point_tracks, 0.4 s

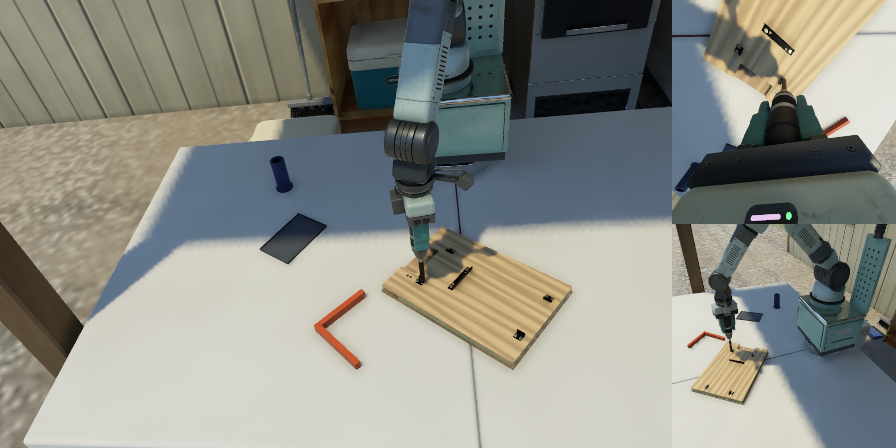R 161 24 1035, 16 73 67, 7 67 -74, 36. Camera 1654, -16 -73 -67
0: (414.6, 187.3, 0.955)
1: (415.9, 225.6, 1.056)
2: (421.2, 245.2, 1.014)

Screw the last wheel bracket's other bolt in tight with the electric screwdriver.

0: (412.4, 188.3, 0.955)
1: (415.7, 232.6, 1.042)
2: (417.6, 239.7, 1.027)
